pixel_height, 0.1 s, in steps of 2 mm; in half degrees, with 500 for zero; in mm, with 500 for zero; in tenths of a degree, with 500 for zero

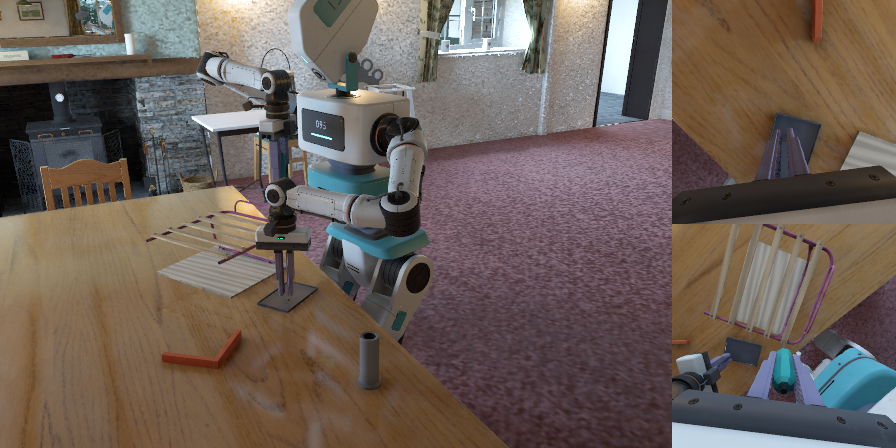R -162 442 1575, 0 100 0, 39 0 92, 28. L -139 671 1338, 0 100 0, -99 0 11, 10. Base. Camera 1477, -1 35 94, 100 2 0

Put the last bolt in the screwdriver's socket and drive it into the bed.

R280177517500500500472 L285291400500500500500 B500500500
